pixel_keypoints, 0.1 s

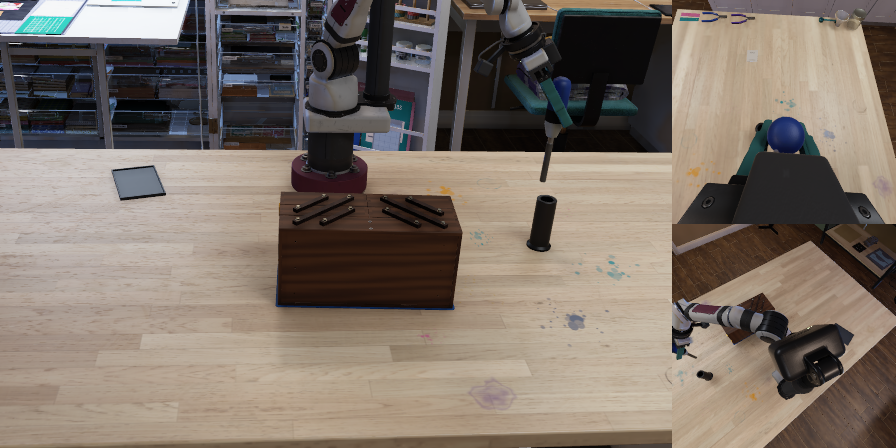R 399 -192 1455, 52 76 40, -1 47 -88, 35. Camera 808, 4 -88 -48

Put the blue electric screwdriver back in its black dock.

R699261530726335526731349533
